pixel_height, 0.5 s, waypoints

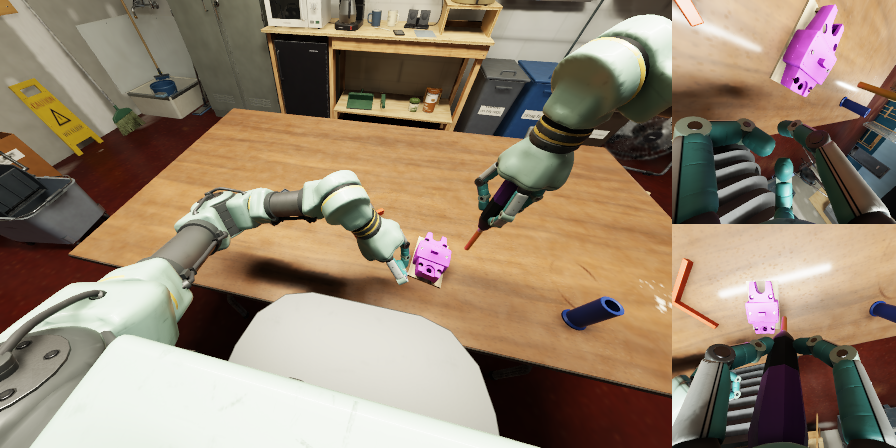R 311 326 294, 2 100 1, 55 0 -84, 26, tips 0 -21 146, 17 10 145, -19 11 146. L 151 454 252, 60 80 -8, 65 -43 62, 9, tips 0 0 146, 16 -10 109, -16 -10 109. Base. Camera 566, 0 78 63, 100 0 0

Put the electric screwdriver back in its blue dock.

R501213241500500500485t499529483i471481478m532479475 L401262112500499500501i500501500m500500501 B500500500
